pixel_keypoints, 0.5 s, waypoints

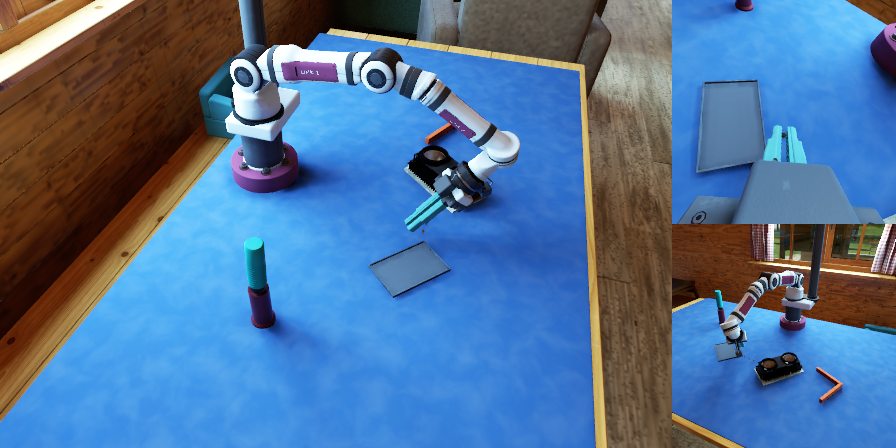R 167 -1 1080, -65 59 47, -26 -76 60, 6. Camera 814, 0 -71 -71

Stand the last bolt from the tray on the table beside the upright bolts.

R618456525574502530574492528
